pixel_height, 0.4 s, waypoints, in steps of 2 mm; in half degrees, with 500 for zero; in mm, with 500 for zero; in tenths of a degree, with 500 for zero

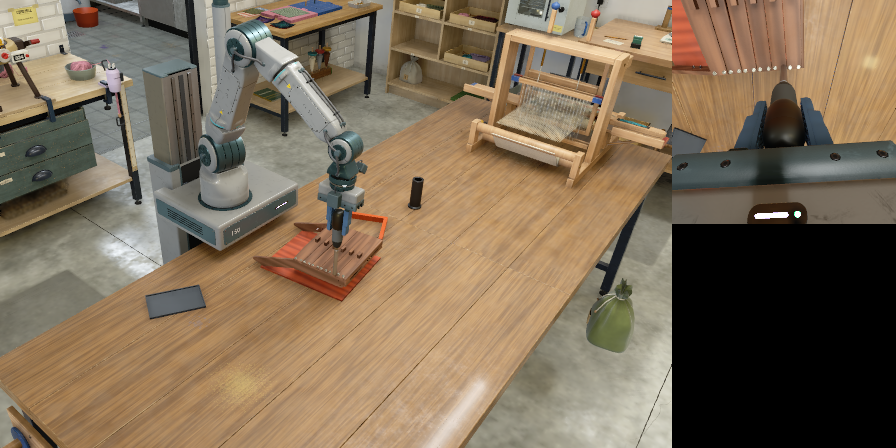R 43 875 1300, -4 100 -8, 86 0 -50, 34. Base. Camera 1863, 2 55 83, 100 -4 0

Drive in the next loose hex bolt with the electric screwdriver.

R341224492485500508490 B500500500
